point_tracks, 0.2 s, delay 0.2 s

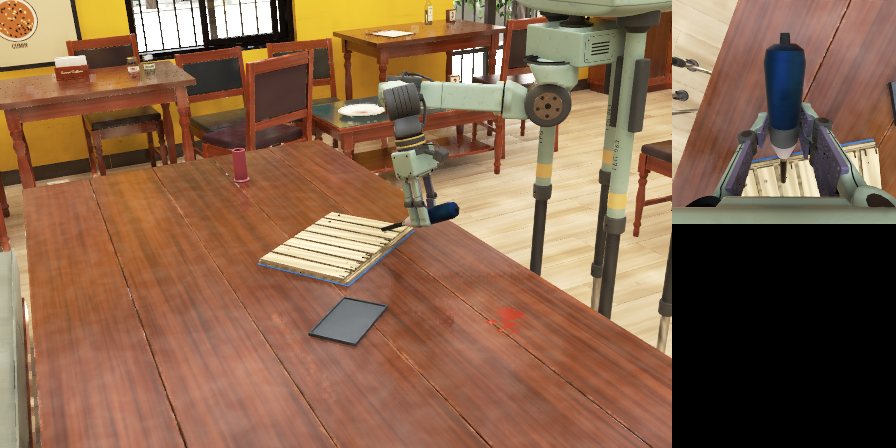R 194 -20 1510, 23 95 21, -67 31 -67, 37. Base. Camera 690, -5 -92 -39
0: (413.5, 159.7, 1.485)
1: (433.0, 209.8, 1.529)
2: (417.5, 217.7, 1.491)
base: (0.000, 0.000, 0.000)

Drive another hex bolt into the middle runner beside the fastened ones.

0: (453.0, 186.4, 1.463)
1: (453.3, 235.2, 1.527)
2: (445.5, 241.8, 1.497)
